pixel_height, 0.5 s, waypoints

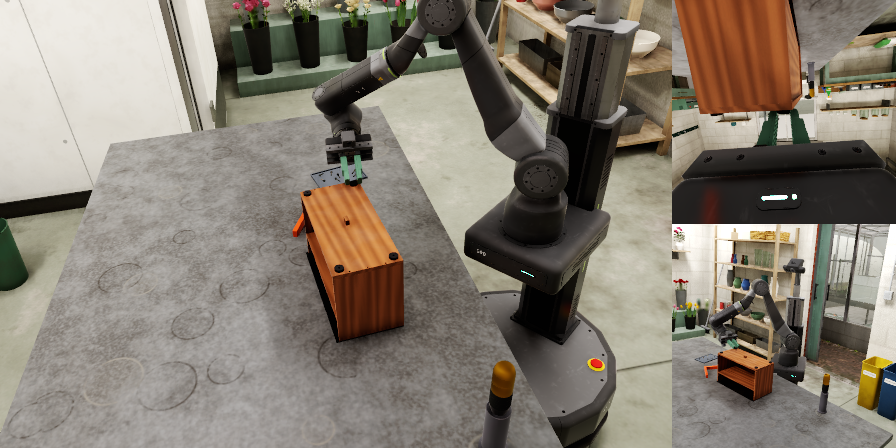R -14 672 1100, 7 27 -96, 100 0 7, 18. Base. Camera 867, -5 59 81, 100 8 0

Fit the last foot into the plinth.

R352178193500500500510 B500500500
